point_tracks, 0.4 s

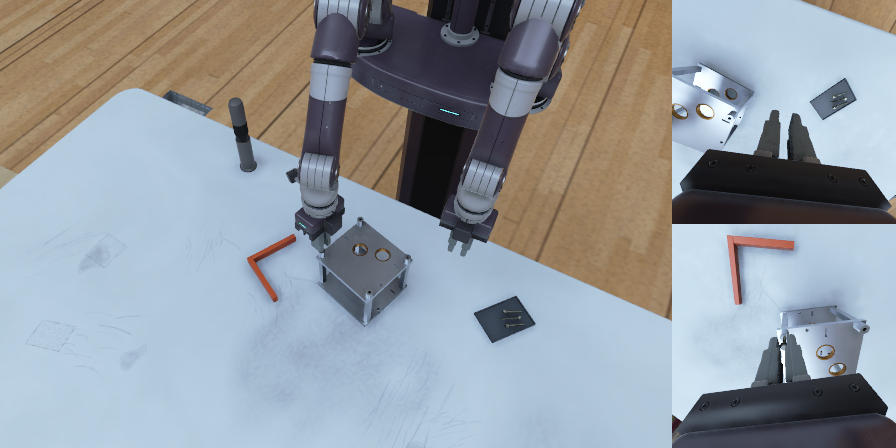R -32 37 1110, -1 59 81, 67 -60 44, 11. L 253 45 1079, 0 57 82, 90 35 -25, 16. Base. Camera 1863, 0 -58 -81
0: (318.8, 205.5, 1.013)
1: (314.9, 244.9, 1.103)
2: (324.9, 236.0, 1.116)
10: (470.1, 210.1, 0.981)
11: (466.3, 247.9, 1.075)
12: (449.6, 241.6, 1.083)
base: (0.000, 0.000, 0.000)

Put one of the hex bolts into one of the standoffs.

0: (318.8, 208.1, 1.019)
1: (316.7, 245.6, 1.112)
2: (323.2, 239.8, 1.121)
